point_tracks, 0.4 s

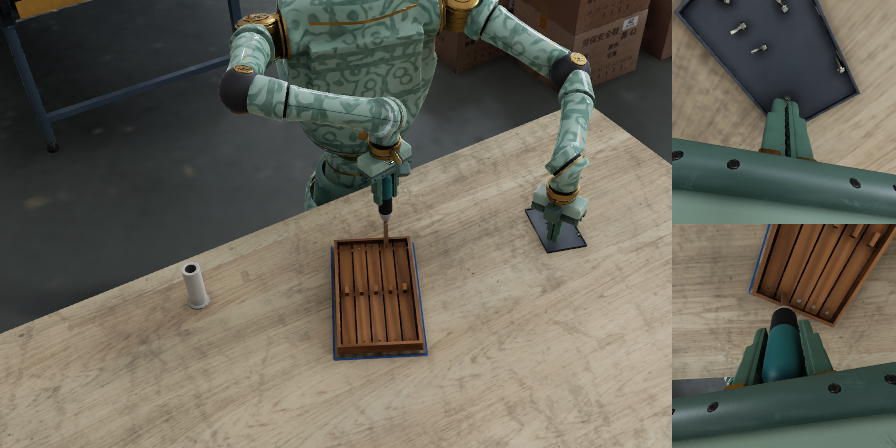R 107 -63 1776, 6 72 69, -80 45 -40, 31. L 499 25 1882, 4 72 69, 80 39 -46, 2. Base. Camera 1374, -5 -72 -69
0: (383.5, 150.5, 1.693)
1: (393.5, 188.7, 1.786)
2: (375.3, 199.0, 1.765)
10: (560.1, 195.0, 1.799)
11: (556.9, 236.0, 1.877)
12: (548.1, 232.2, 1.887)
base: (0.000, 0.000, 0.000)

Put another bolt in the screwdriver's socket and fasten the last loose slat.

0: (387.7, 135.3, 1.664)
1: (392.1, 177.9, 1.751)
2: (384.9, 181.9, 1.743)
10: (550.3, 175.7, 1.786)
11: (548.6, 223.9, 1.844)
12: (541.1, 219.5, 1.860)
